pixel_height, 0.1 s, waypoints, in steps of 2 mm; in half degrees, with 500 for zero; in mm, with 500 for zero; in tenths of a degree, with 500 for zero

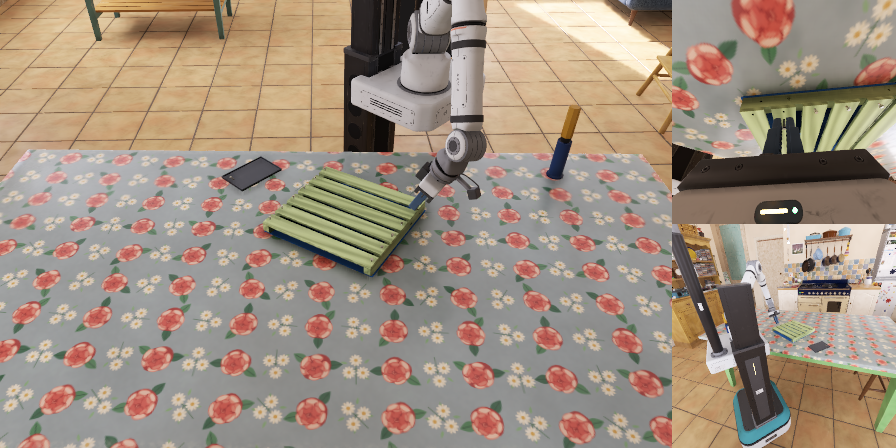R 199 839 1090, -38 89 23, -53 -1 -85, 6. Base. Camera 1672, 0 64 77, 100 0 0

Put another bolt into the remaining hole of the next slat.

R415203416500501500494 B500500501
